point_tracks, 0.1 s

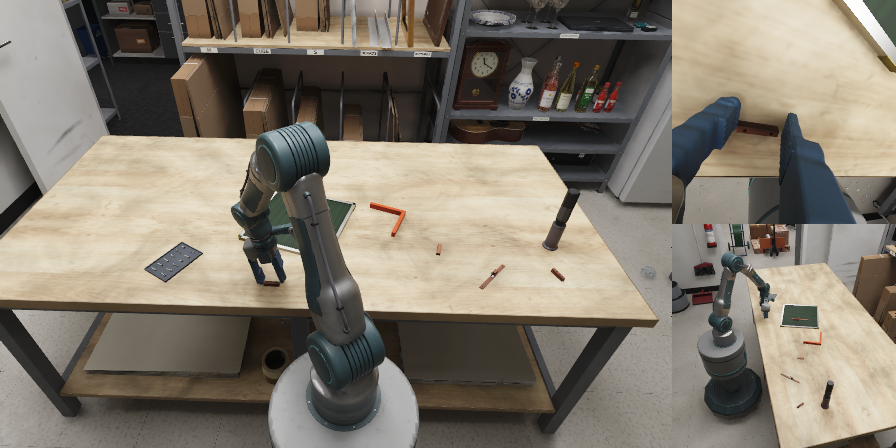R -164 156 1233, 23 76 61, 97 -14 -19, 49. Base. Camera 926, 1 -77 -63
0: (265.8, 246.2, 1.160)
1: (268.1, 277.4, 1.239)
2: (290.3, 274.6, 1.227)
base: (0.000, 0.000, 0.000)

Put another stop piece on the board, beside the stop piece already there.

0: (265.7, 246.3, 1.160)
1: (269.5, 277.3, 1.239)
2: (288.6, 274.9, 1.228)
